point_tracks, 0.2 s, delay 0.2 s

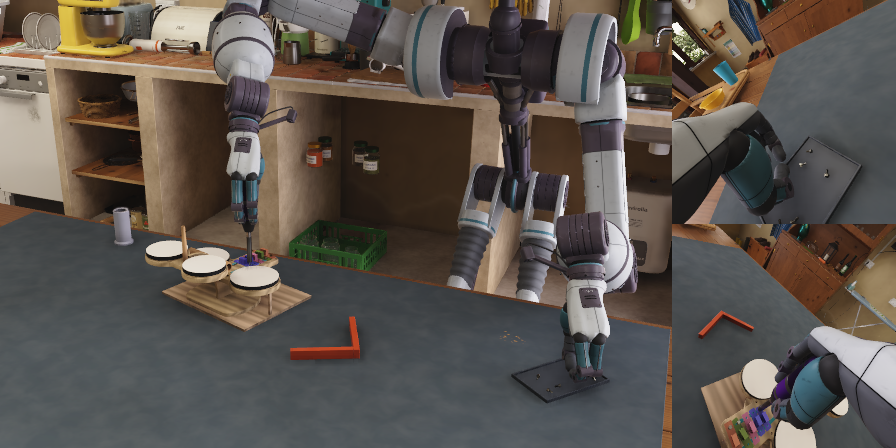R -185 -25 1676, -1 92 38, -11 38 -92, 25, tips 22 35 153, 34 78 154, 9 81 154. L 424 268 1393, -4 94 34, -4 -34 94, 0, tips 24 -45 133, 27 -72 135, 8 -54 93. Base. Camera 1547, 0 -93 -37
0: (246.3, 157.6, 1.631)
1: (250.5, 207.5, 1.697)
2: (246.2, 215.2, 1.656)
3: (0.022, 0.035, 0.153)
4: (0.034, 0.078, 0.154)
5: (0.009, 0.081, 0.154)
10: (583.3, 313.0, 1.353)
11: (571.7, 371.0, 1.403)
12: (575.4, 376.8, 1.384)
13: (0.024, -0.045, 0.133)
14: (0.027, -0.072, 0.135)
15: (0.008, -0.054, 0.093)
base: (0.000, 0.000, 0.000)

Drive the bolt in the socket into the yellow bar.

0: (247.3, 156.9, 1.632)
1: (250.7, 208.1, 1.691)
2: (247.9, 213.1, 1.664)
3: (0.023, 0.059, 0.146)
4: (0.032, 0.067, 0.150)
5: (0.008, 0.069, 0.149)
14: (0.027, -0.071, 0.135)
15: (0.009, -0.055, 0.093)
